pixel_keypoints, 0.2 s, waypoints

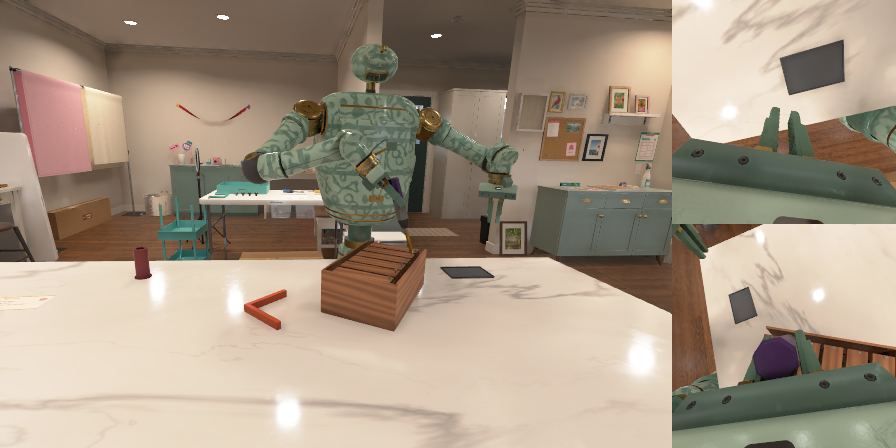R 180 -64 949, 67 73 11, -7 22 -97, 30. L 531 -16 1142, -3 97 23, -93 -11 36, 13. Base. Camera 417, 2 -97 -23

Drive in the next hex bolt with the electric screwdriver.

R535417499564464485565466515 L660438500 B500500500
